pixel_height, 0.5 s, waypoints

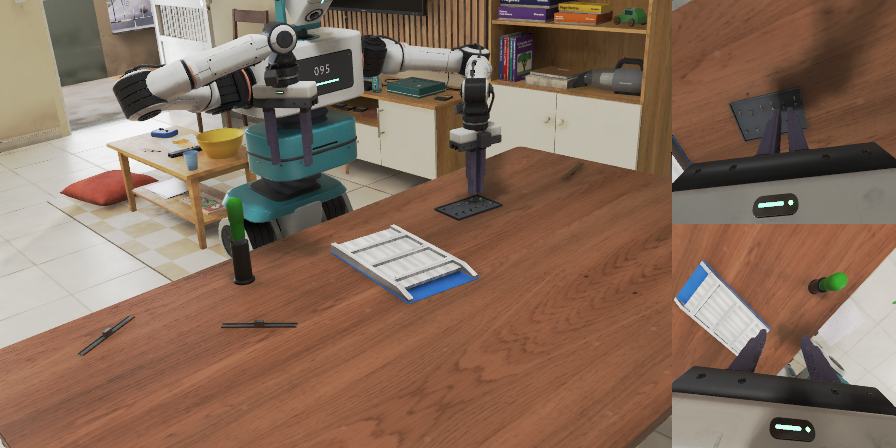R -130 476 1514, 1 100 0, -94 1 34, 65. L 315 679 1793, 0 100 0, 89 0 46, 12. Base. Camera 722, -3 39 92, 100 7 0

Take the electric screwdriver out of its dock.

R227183227499500500498 L475188044500500500500 B500500500
